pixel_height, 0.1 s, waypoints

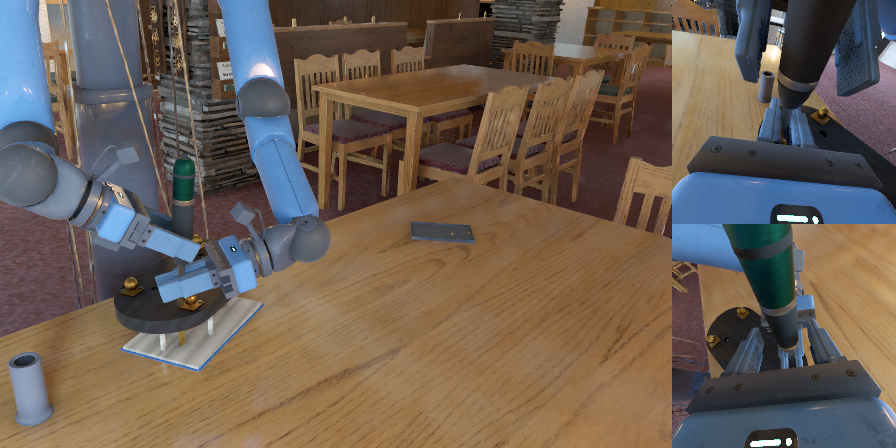R -209 362 798, 74 54 40, 46 3 -89, 62. L -233 434 787, -90 21 -39, -40 -5 91, 14. Base. Camera 573, 1 38 92, 100 -3 0

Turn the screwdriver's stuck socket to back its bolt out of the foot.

R181239212 L167287139500488499486 B500500500
